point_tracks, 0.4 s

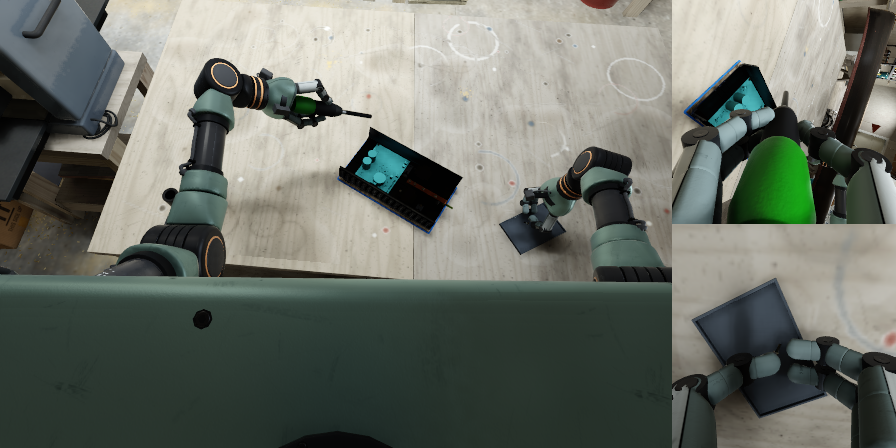R 506 -21 856, -5 38 93, -6 -93 37, 5, tips 0 -12 129, 12 10 130, -12 10 131. L -31 -263 735, 78 -6 63, 51 -52 -69, 20, tips 0 19 144, 12 -16 146, -12 -20 146. Base. Camera 830, 0 -36 -93
0: (559.4, 193.9, 0.745)
1: (529.4, 219.2, 0.852)
2: (526.7, 210.5, 0.861)
3: (0.000, -0.012, 0.129)
4: (0.012, 0.010, 0.130)
5: (-0.012, 0.010, 0.131)
10: (273.8, 96.4, 0.659)
11: (325.7, 99.1, 0.721)
12: (317.2, 112.5, 0.748)
13: (0.000, 0.019, 0.144)
14: (0.012, -0.016, 0.146)
15: (-0.012, -0.020, 0.146)
base: (0.000, 0.000, 0.000)

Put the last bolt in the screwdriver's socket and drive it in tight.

0: (560.0, 194.3, 0.745)
1: (532.3, 217.6, 0.854)
2: (524.2, 211.3, 0.859)
4: (0.012, 0.010, 0.131)
5: (-0.012, 0.011, 0.131)
10: (273.7, 96.0, 0.659)
11: (324.1, 101.3, 0.725)
12: (318.7, 109.8, 0.743)
13: (0.000, -0.011, 0.129)
14: (0.012, 0.006, 0.135)
15: (-0.012, 0.008, 0.133)
